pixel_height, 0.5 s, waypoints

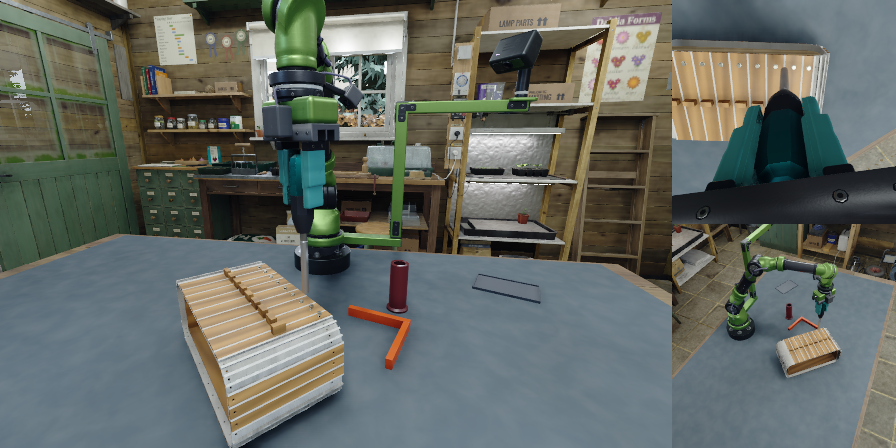R -45 74 418, 2 100 2, 75 0 -67, 31. Camera 366, 0 26 97, 100 0 0

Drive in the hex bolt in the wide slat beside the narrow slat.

R307201287500500500470
